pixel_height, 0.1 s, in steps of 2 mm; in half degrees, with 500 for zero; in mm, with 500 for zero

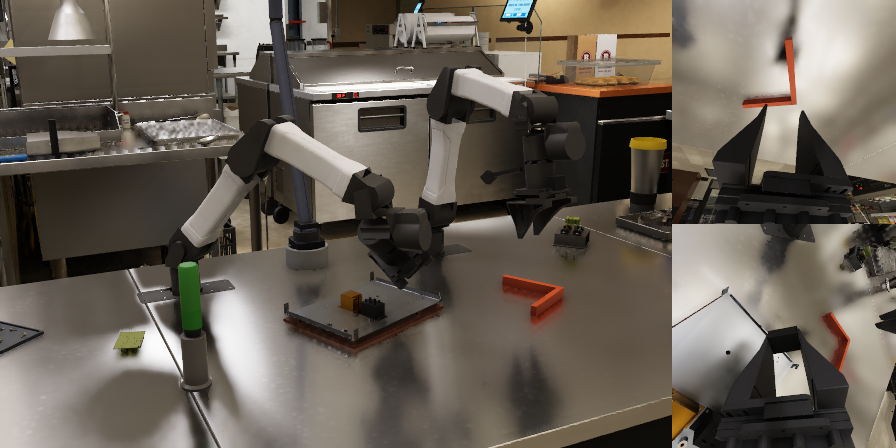R 121 450 1396, 45 61 65, 73 -67 12, 34. L 386 418 1443, 9 98 -15, 85 1 52, 43. Camera 1307, 0 26 96, 100 2 0

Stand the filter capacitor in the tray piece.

R400254429501500500490 L527230444500500500501
